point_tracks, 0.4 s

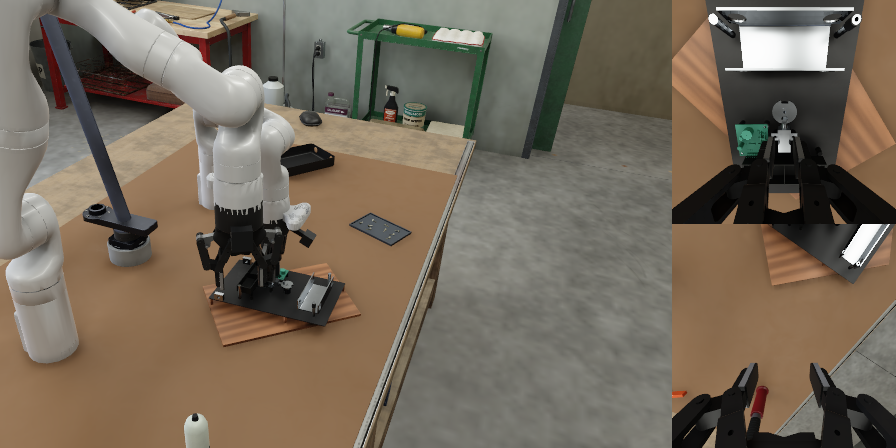R -159 87 960, -6 86 51, 97 -7 22, 58. L -141 100 1280, -5 86 51, -28 48 -83, 21. Camera 829, 6 -86 -51
0: (238.0, 212.4, 0.899)
1: (216.4, 276.8, 0.951)
2: (263.3, 272.7, 0.968)
10: (271.3, 221.7, 1.219)
11: (268.2, 272.9, 1.263)
12: (275.0, 263.0, 1.297)

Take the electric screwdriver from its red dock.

0: (227.8, 223.2, 0.836)
1: (208.0, 283.7, 0.905)
2: (253.6, 294.6, 0.888)
10: (277.3, 199.5, 1.207)
11: (275.3, 250.9, 1.255)
12: (279.6, 243.7, 1.281)
